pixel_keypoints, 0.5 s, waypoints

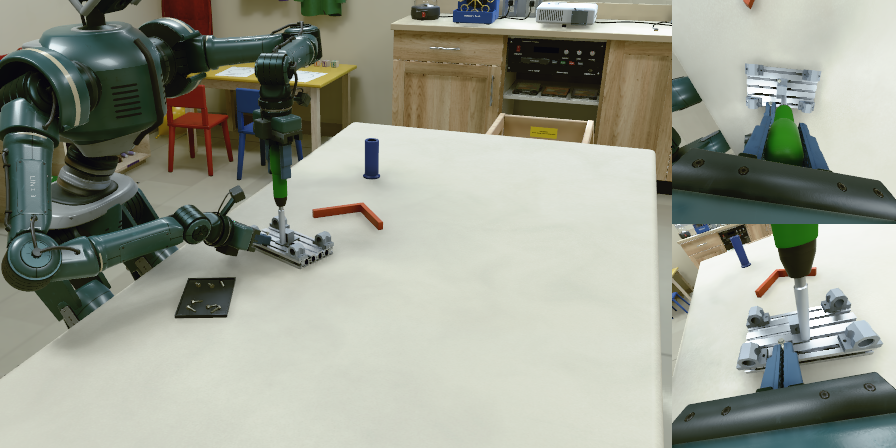R -157 33 1572, 59 15 79, 75 25 -61, 3. L -117 -111 1508, 2 92 40, 62 30 -72, 36. Base. Camera 682, -1 -92 -39

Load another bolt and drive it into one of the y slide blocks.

R388511500424522499430525501 L440337501450426504436418499
